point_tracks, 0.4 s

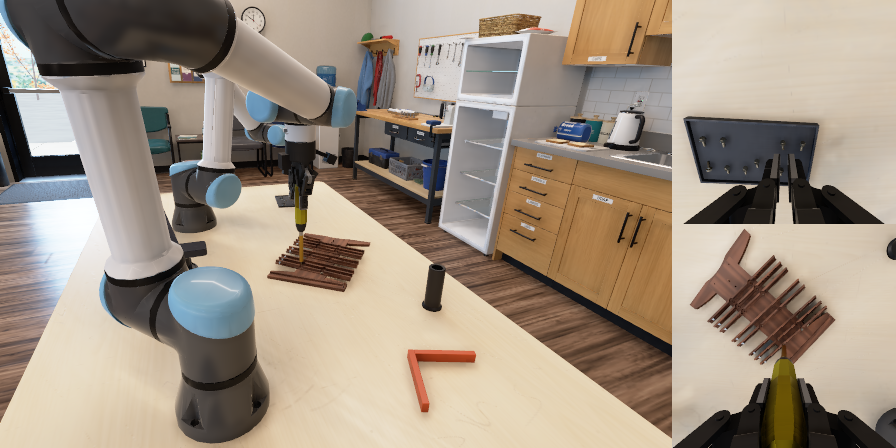R -90 -66 971, -3 93 38, 43 35 -83, 29. L -186 -126 1583, -19 93 31, 31 36 -88, 8. Camera 521, 3 -93 -37
0: (299.5, 151.0, 0.926)
1: (296.8, 194.7, 0.991)
2: (303.3, 200.1, 0.951)
10: (295.5, 165.1, 1.546)
11: (291.7, 194.0, 1.571)
12: (290.3, 192.0, 1.596)

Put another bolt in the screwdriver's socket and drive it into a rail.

0: (299.5, 155.0, 0.930)
1: (297.4, 198.8, 0.991)
2: (302.6, 203.3, 0.958)
10: (295.5, 165.1, 1.546)
11: (291.7, 194.0, 1.570)
12: (290.2, 192.0, 1.596)
